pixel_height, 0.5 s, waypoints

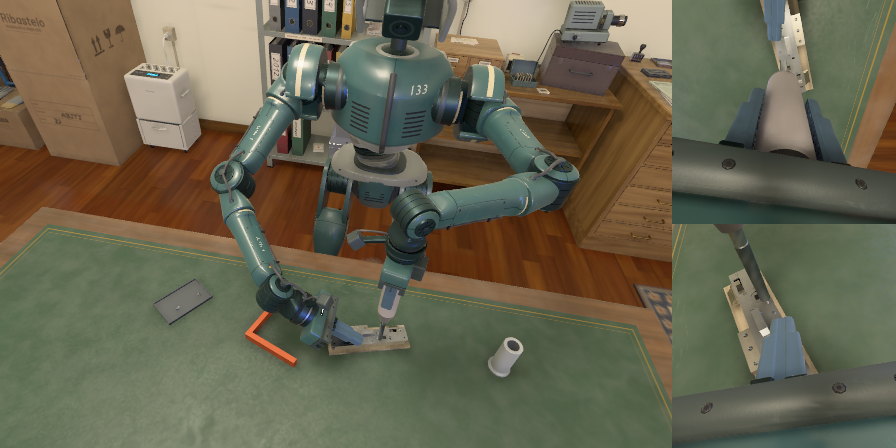R 88 757 454, 84 52 -15, -18 -1 -98, 0. L 140 602 460, -3 100 1, 35 0 94, 37. Base. Camera 796, 4 68 73, 100 -6 0

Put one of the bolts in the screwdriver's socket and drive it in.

R355338033501500501500 L389294191501500499490 B500500500
